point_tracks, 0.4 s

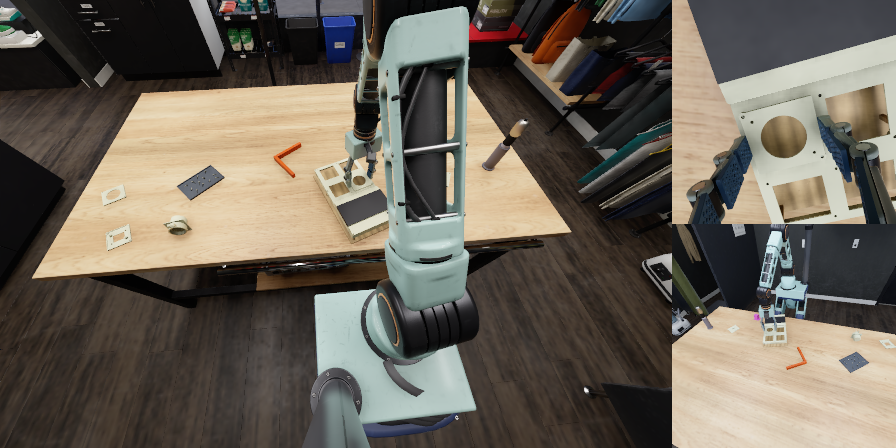R 83 -164 789, 1 50 86, -90 38 -21, 73. Base. Camera 1425, 0 -50 -87
0: (361.5, 149.6, 0.685)
1: (370.0, 172.0, 0.798)
2: (346.7, 181.0, 0.779)
base: (0.000, 0.000, 0.000)

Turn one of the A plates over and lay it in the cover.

0: (362.2, 150.6, 0.687)
1: (369.7, 173.0, 0.800)
2: (347.4, 181.5, 0.781)
